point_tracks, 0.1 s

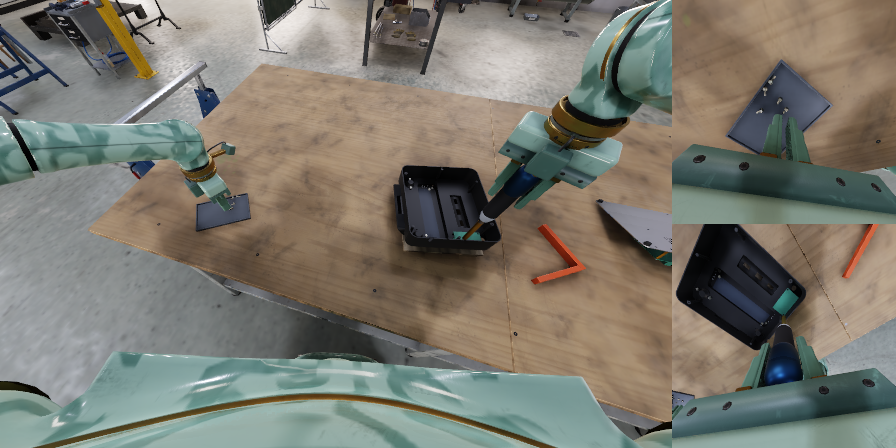R 299 -51 387, 0 53 84, 76 55 -35, 35. L -311 -55 624, -1 54 84, 68 62 -39, 7. Base. Head 3 58. Camera 536, 0 -53 -85
0: (569.3, 132.3, 0.286)
1: (492.2, 185.4, 0.396)
2: (524.7, 201.4, 0.377)
10: (201.9, 171.8, 0.523)
11: (225.7, 206.2, 0.618)
12: (220.9, 200.5, 0.629)
base: (0.000, 0.000, 0.000)
head: (0.046, 1.011)

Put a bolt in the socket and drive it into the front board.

0: (565.5, 135.5, 0.289)
1: (492.8, 188.6, 0.398)
2: (519.5, 201.8, 0.383)
10: (201.9, 171.9, 0.522)
11: (225.7, 206.4, 0.618)
12: (220.7, 200.3, 0.629)
